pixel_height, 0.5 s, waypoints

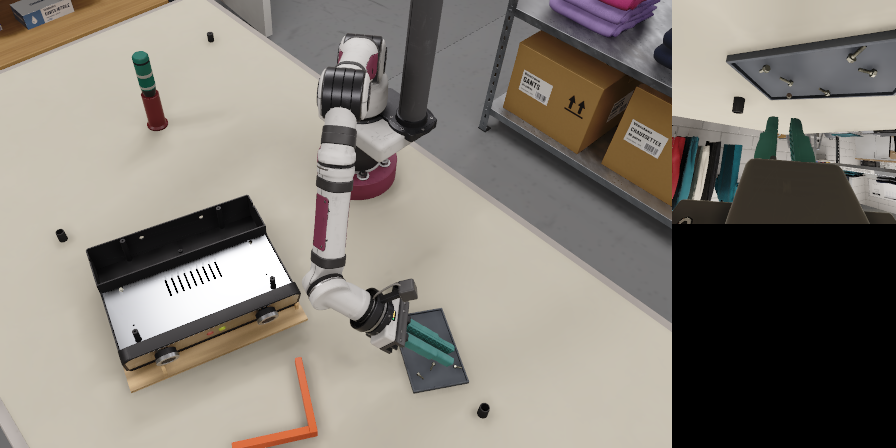R 189 918 509, 80 58 -13, 16 0 99, 12. Camera 970, 1 76 65, 100 -1 0

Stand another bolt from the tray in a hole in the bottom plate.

R452363017499495496500
